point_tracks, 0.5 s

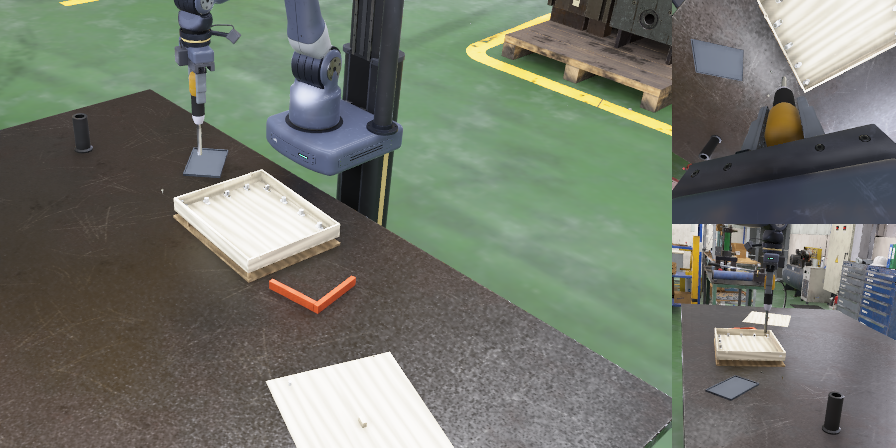R -314 -296 1875, -6 85 53, 44 50 -75, 36. Base. Camera 1062, 5 -84 -54
0: (195.0, 42.3, 1.812)
1: (192.9, 88.4, 1.896)
2: (200.7, 97.8, 1.855)
base: (0.000, 0.000, 0.000)

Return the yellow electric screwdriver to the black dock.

0: (153.0, 25.5, 1.855)
1: (156.1, 73.9, 1.927)
2: (156.8, 77.3, 1.911)
